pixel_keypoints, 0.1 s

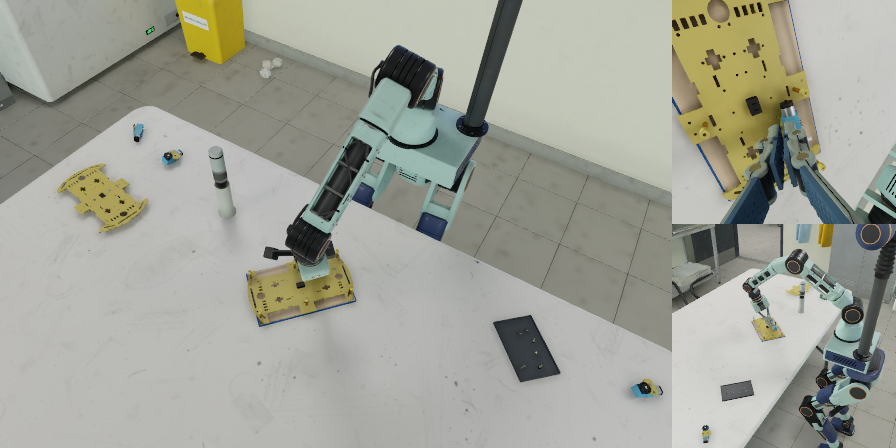R -57 106 1221, -2 27 96, -27 -93 26, 2. Base. Camera 1830, 3 -63 -77

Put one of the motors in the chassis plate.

R474550502476570503474561501
